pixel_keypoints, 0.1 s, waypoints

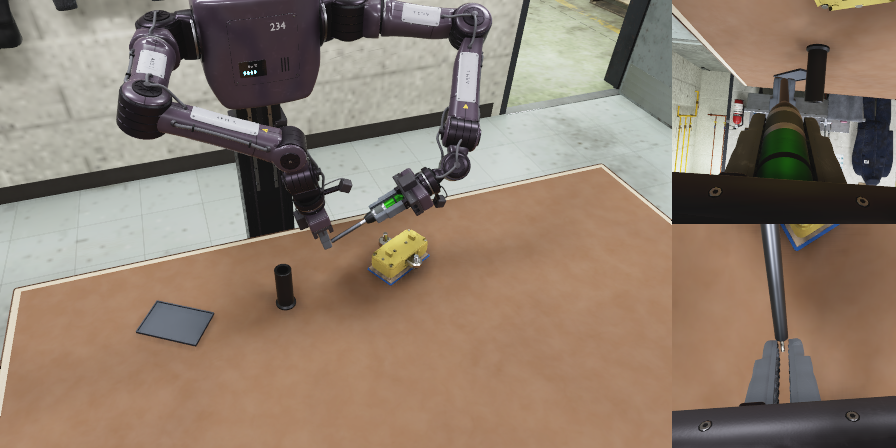R -24 42 1291, 25 69 68, 30 62 -73, 7. L 98 -28 1282, -85 51 9, 30 62 -72, 29. Base. Camera 1736, -1 -76 -65

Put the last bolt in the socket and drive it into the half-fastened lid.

R475472500487517502492531498 L584440499542484508540477491 B500500500
